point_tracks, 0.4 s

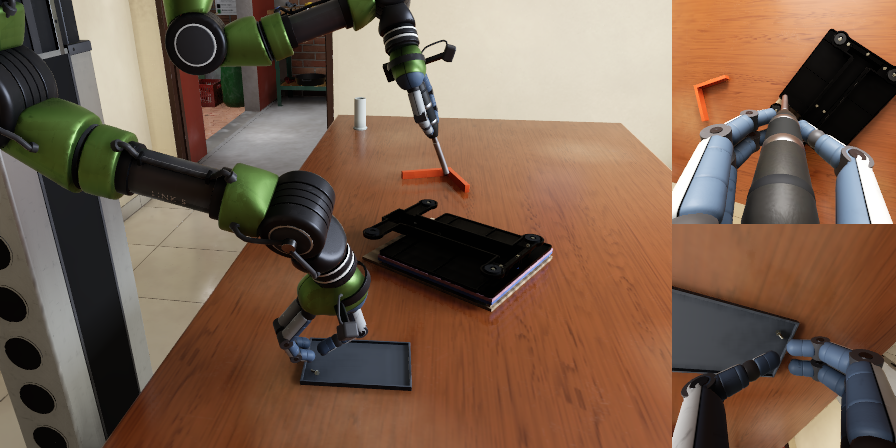R -31 176 757, -24 82 51, -92 -2 -40, 7, tips 0 -13 129, 12 11 130, -12 11 131. L 171 -188 1038, 38 75 53, -14 62 -77, 19, tips 0 21 145, 12 -16 146, -12 -14 145. Base. Camera 511, -2 -91 -42
0: (333.7, 284.7, 0.696)
1: (321.5, 351.9, 0.763)
2: (303.0, 353.3, 0.752)
3: (0.000, -0.013, 0.129)
4: (0.012, 0.011, 0.130)
5: (-0.012, 0.011, 0.131)
10: (406.6, 63.3, 0.974)
11: (426.7, 127.0, 1.023)
12: (427.0, 116.9, 1.053)
13: (0.000, 0.021, 0.145)
14: (0.012, -0.016, 0.146)
15: (-0.012, -0.014, 0.145)
base: (0.000, 0.000, 0.000)

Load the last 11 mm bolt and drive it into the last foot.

0: (334.3, 292.2, 0.700)
1: (321.9, 358.3, 0.767)
2: (303.4, 359.6, 0.757)
3: (0.000, -0.012, 0.129)
5: (-0.012, 0.012, 0.131)
10: (379.5, 70.2, 0.942)
11: (418.2, 127.8, 0.978)
12: (425.5, 118.8, 0.987)
13: (0.000, -0.011, 0.129)
14: (0.012, 0.012, 0.132)
15: (-0.012, 0.007, 0.135)
